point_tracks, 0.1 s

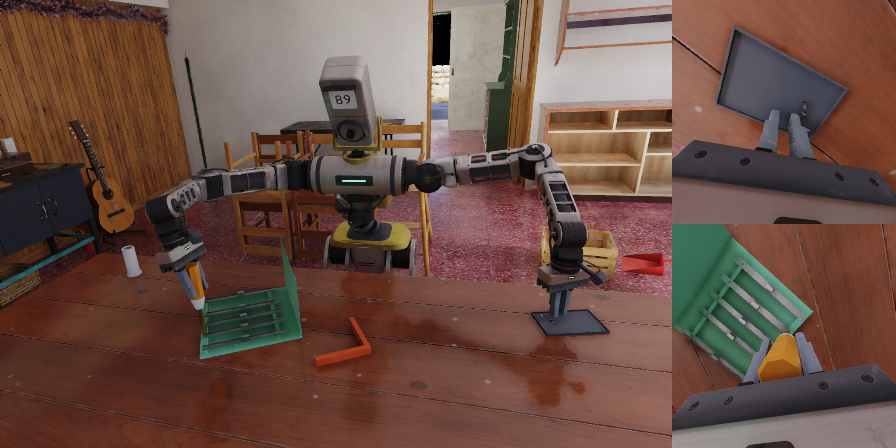R -339 158 1040, 30 92 25, -37 36 -86, 33. L 559 217 1073, 6 93 37, -97 14 -19, 15. Base. Camera 1417, -6 -93 -37
0: (176.7, 243.0, 1.010)
1: (203.0, 282.5, 1.063)
2: (189.1, 292.9, 1.017)
10: (563.9, 267.0, 1.028)
11: (551.2, 310.5, 1.069)
12: (563.3, 308.0, 1.076)
base: (0.000, 0.000, 0.000)

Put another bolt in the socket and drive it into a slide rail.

0: (176.7, 242.6, 1.010)
1: (201.7, 283.1, 1.058)
2: (190.4, 291.5, 1.021)
10: (563.1, 266.5, 1.029)
11: (552.0, 310.6, 1.068)
12: (560.9, 306.9, 1.080)
